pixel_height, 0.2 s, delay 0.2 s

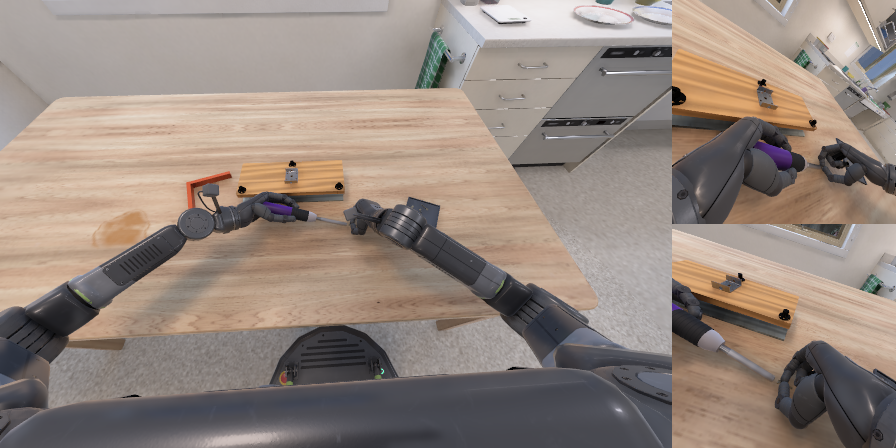R 49 555 341, -38 93 2, 3 -1 100, 0, tips 17 39 106, 19 51 108, 7 44 66, -10 42 59, -21 41 54. L -114 498 344, 94 33 -11, -5 -19 -98, 23, tips 15 -28 124, 23 -66 125, 6 -66 124, -10 -43 56, -22 -42 51. Base. Head -3 53. Camera 552, 0 85 53, 100 -1 0

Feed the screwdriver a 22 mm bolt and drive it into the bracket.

R351225000t500502499i501497498r500499500l501499501 L292212052500500500485t501479493i499511497m500509496r500500500l501500501 B500500500
